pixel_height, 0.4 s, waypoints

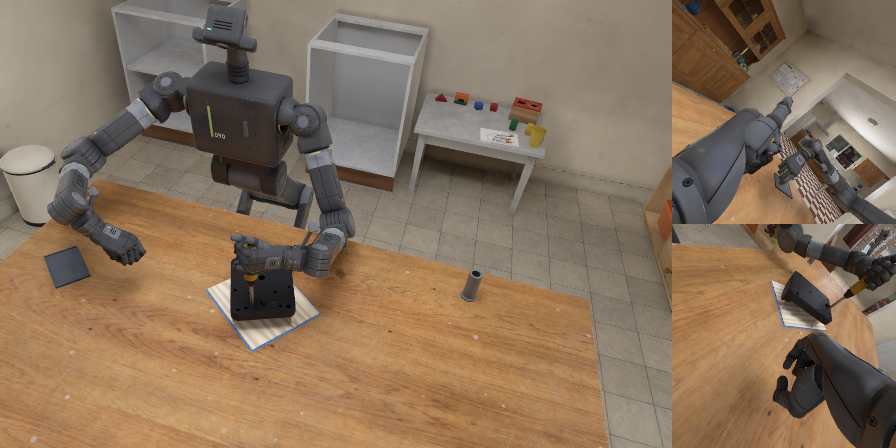R -504 1023 1001, 0 100 0, 100 0 -1, 4, tips 18 33 106, 18 60 108, 7 43 75, -10 40 66, -21 39 59. L -198 842 919, -87 -9 49, 47 18 86, 0, tips 65 -95 79, 22 -34 65, 6 -30 59, -11 -26 54, -29 -43 72. Base. Camera 1126, 5 65 76, 100 -7 0

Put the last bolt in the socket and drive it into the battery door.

R127261103500500500500t500500501i501500500m500500500r500500500l500500499 L229239280502500500501t497499500i500499498m500497499r500498496l500500498 B500500500
